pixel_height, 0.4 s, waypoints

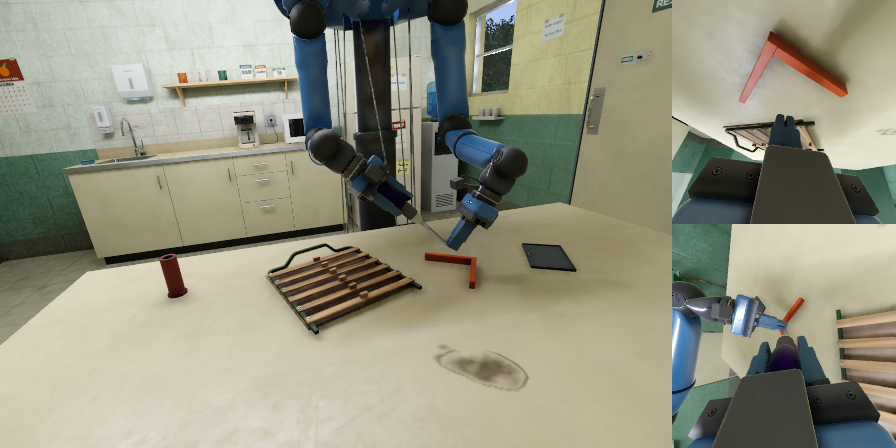R 137 218 726, 75 64 -15, -62 62 -48, 38. L 266 333 730, -53 85 0, -1 -1 -100, 2. Base. Camera 412, -3 33 94, 100 8 0

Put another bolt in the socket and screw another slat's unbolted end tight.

R400203194524524500492 L452242080499502500498 B500500500
